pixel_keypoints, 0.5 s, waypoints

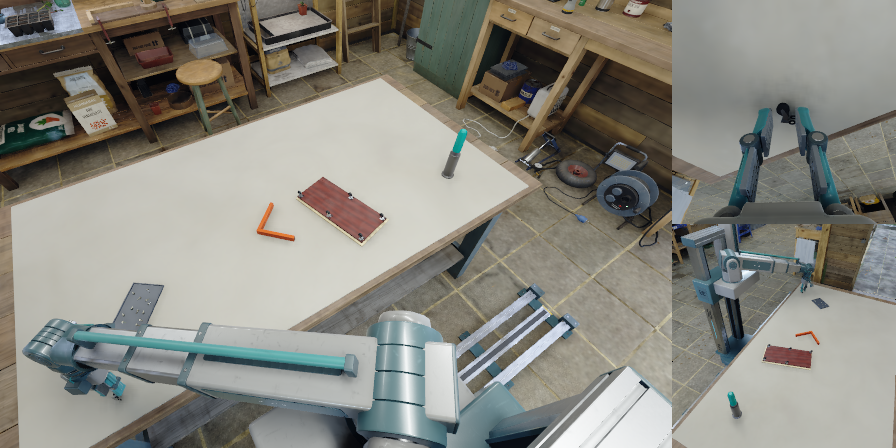R -543 398 788, 1 74 68, 100 -2 1, 24. Base. Camera 902, 0 -61 -79

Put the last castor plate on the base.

R270667584263740488284739488
